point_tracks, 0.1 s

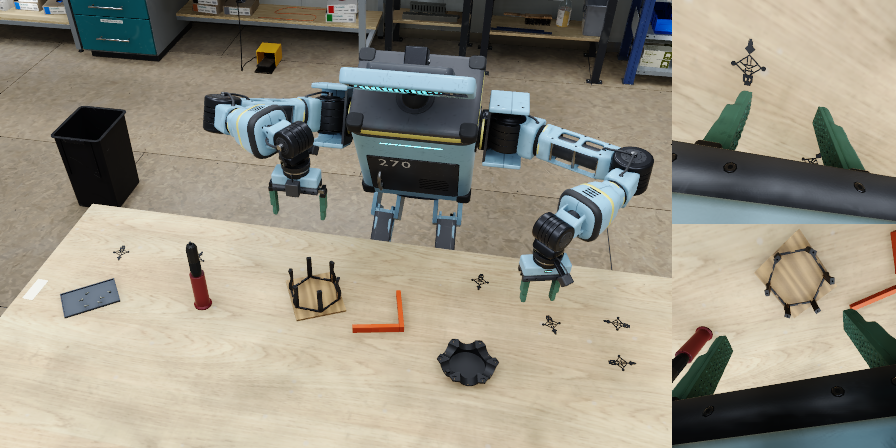R -90 -31 1704, 3 77 63, 97 12 -20, 110. L 499 177 1705, 2 76 64, -100 5 -3, 62. Base. Camera 2098, -3 -77 -64
0: (295.3, 170.6, 1.628)
1: (273.4, 207.3, 1.717)
2: (324.0, 213.6, 1.691)
10: (545.4, 259.1, 1.628)
11: (520.3, 295.4, 1.704)
12: (553.0, 293.8, 1.706)
base: (0.000, 0.000, 0.000)

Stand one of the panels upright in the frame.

10: (557.1, 268.4, 1.645)
11: (532.5, 304.6, 1.720)
12: (564.6, 302.1, 1.724)
